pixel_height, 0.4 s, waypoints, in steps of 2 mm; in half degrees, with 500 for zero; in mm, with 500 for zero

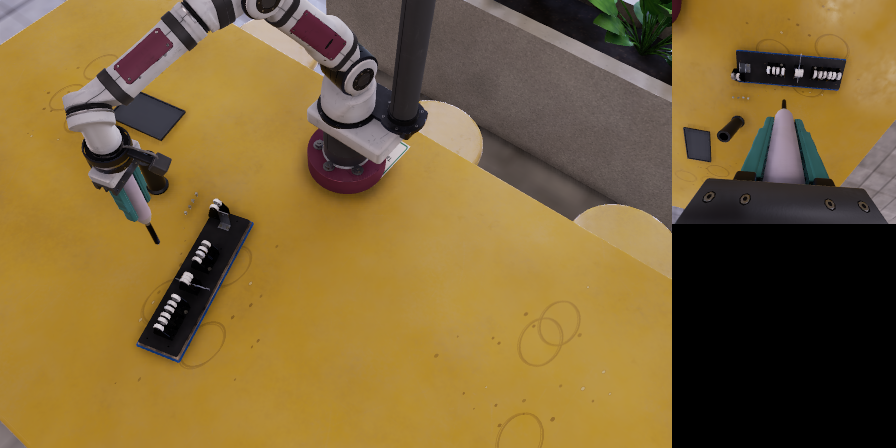R -329 891 577, 0 100 3, -37 3 -93, 29. Camera 1875, 0 85 52, 100 0 0

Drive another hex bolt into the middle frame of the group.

R143256487498500500471
